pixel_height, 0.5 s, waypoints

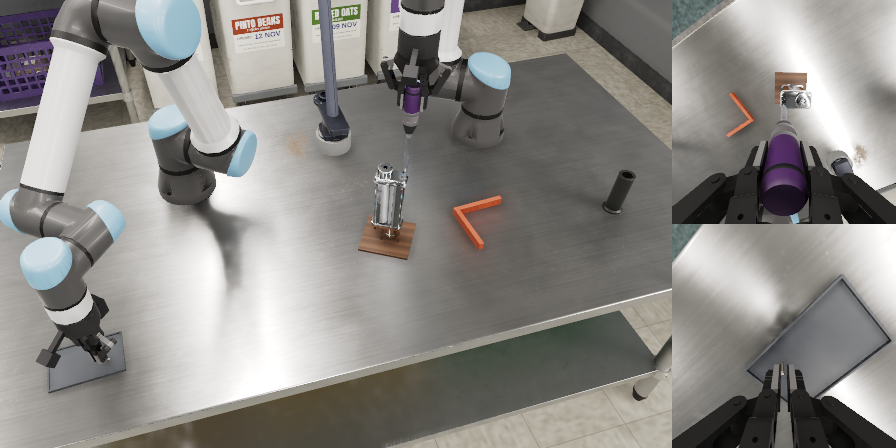R -475 992 613, -1 100 0, -90 -1 43, 6. L 147 649 972, 0 100 0, -97 0 24, 32. Camera 1043, 0 72 70, 100 1 0

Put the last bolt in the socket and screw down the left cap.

R099358028500499500502 L412097395500500500490
